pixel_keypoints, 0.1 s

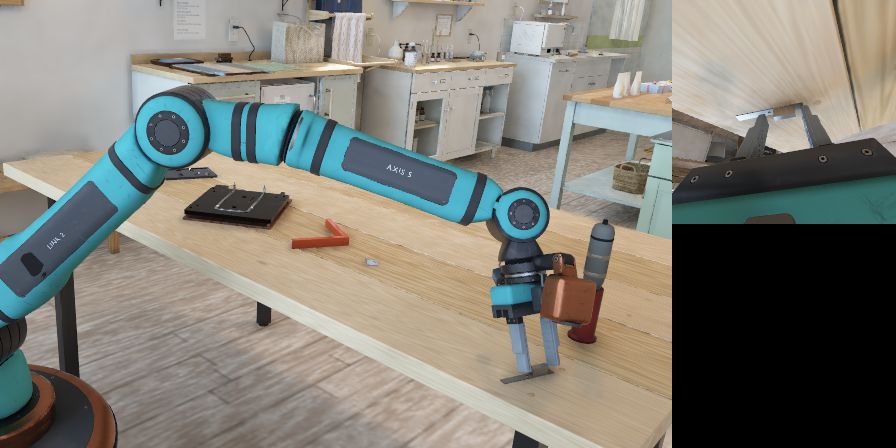R 309 209 1047, 13 99 -7, 89 -8 44, 46. Base. Camera 1297, 7 -94 -32

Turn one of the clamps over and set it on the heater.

R706594467686711500715701499 B500500500
